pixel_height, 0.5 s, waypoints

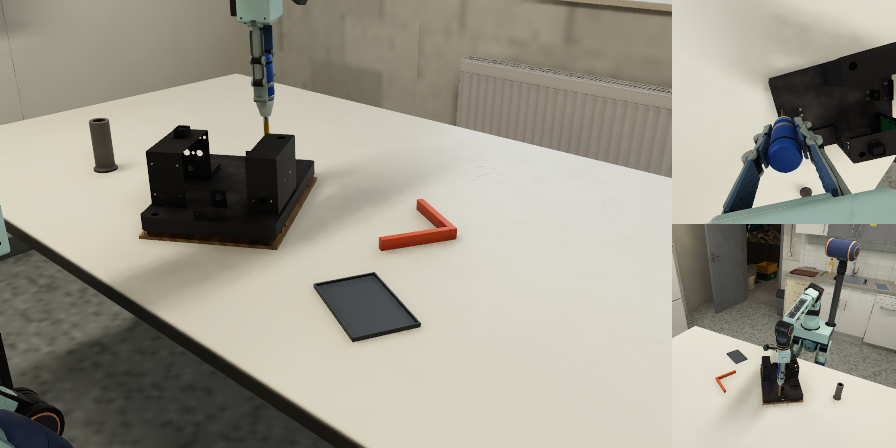R -134 328 1311, 0 100 0, -18 0 -98, 36. Base. Camera 514, 0 42 91, 100 0 0

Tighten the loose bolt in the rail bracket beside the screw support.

R264089180500500500490 B500500500
